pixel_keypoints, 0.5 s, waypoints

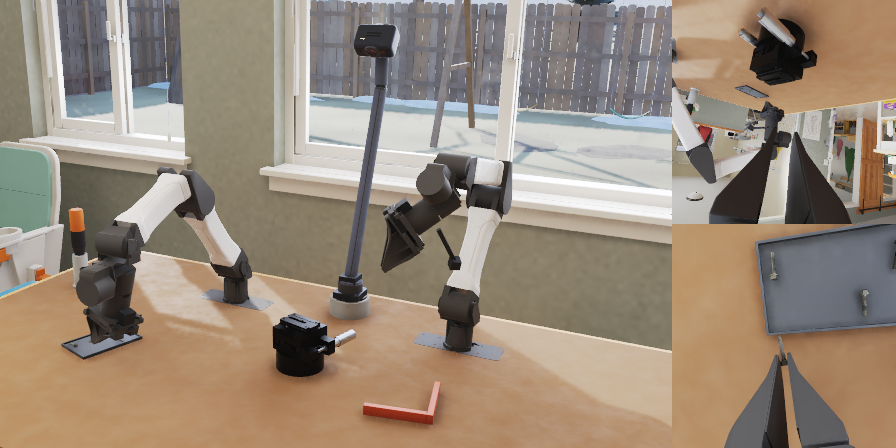R -514 244 1541, -25 90 36, 59 -15 79, 8. L 104 86 1471, -81 57 14, 3 28 -96, 17. Camera 728, 2 -96 -28

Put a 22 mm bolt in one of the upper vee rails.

R316591476318680447327677445
